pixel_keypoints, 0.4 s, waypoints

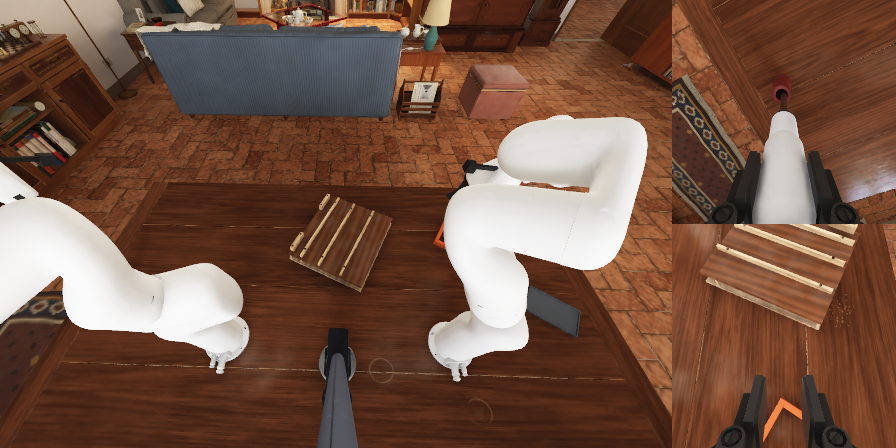R 364 -77 733, -64 44 63, 2 -81 58, 26. L -702 -32 579, 0 59 81, 90 36 -26, 34. Camera 799, 0 -59 -81

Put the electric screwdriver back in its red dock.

L148435521207492525202487510
